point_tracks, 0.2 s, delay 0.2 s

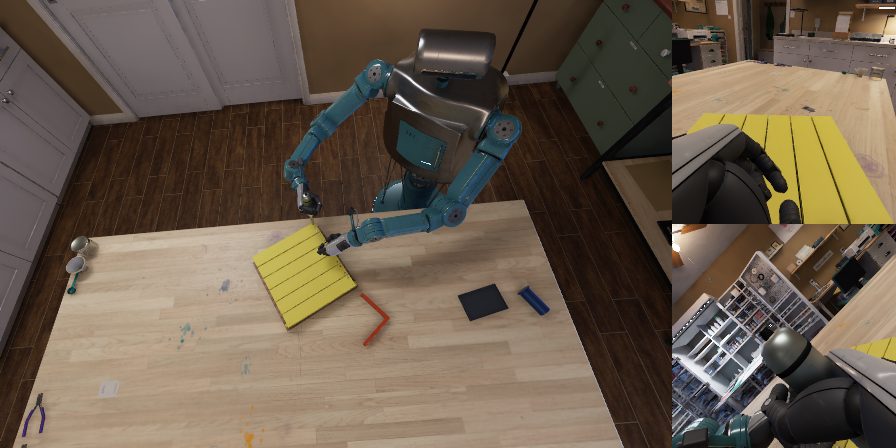R -39 -49 1092, 89 39 -22, -45 83 -33, 0, tips 35 64 102, 20 38 68, 6 37 67. L -44 70 1160, -46 -6 89, 66 -70 29, 3, tips 18 -34 107, 18 -60 108, 7 -44 74. Base. Camera 1157, -6 -45 -89
0: (294.5, 196.6, 1.119)
1: (325.1, 206.9, 1.096)
2: (322.5, 211.5, 1.089)
3: (0.035, 0.064, 0.102)
4: (0.020, 0.038, 0.068)
5: (0.006, 0.037, 0.067)
10: (338.3, 245.9, 1.054)
11: (325.4, 239.5, 1.164)
12: (321.2, 244.0, 1.157)
13: (0.018, -0.034, 0.107)
14: (0.018, -0.060, 0.108)
15: (0.007, -0.044, 0.074)
base: (0.000, 0.000, 0.000)

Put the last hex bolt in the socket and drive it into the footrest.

0: (295.0, 197.4, 1.123)
1: (325.5, 207.7, 1.100)
2: (322.9, 212.3, 1.093)
3: (0.035, 0.066, 0.102)
4: (0.021, 0.045, 0.058)
5: (0.006, 0.046, 0.057)
10: (338.1, 246.0, 1.054)
11: (325.2, 239.7, 1.164)
12: (321.2, 244.0, 1.157)
15: (0.007, -0.043, 0.074)
